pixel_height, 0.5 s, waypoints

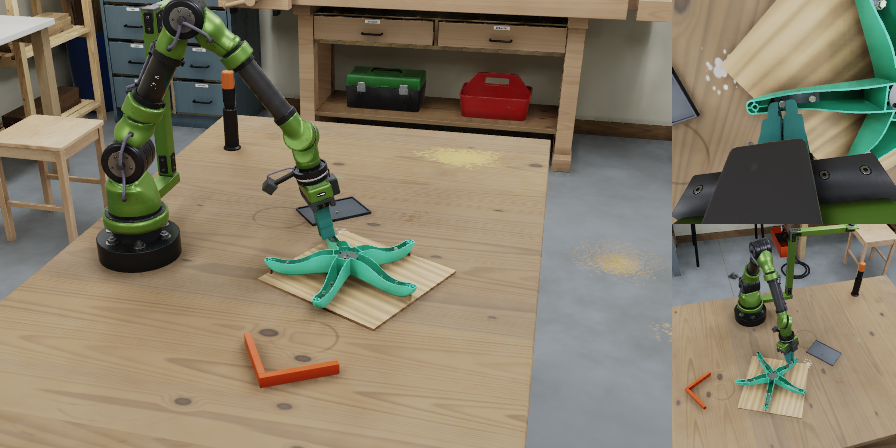R -25 762 1542, 21 98 6, 30 0 -95, 6. Camera 809, 0 44 90, 100 1 0

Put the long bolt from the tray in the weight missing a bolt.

R326224059500502500494
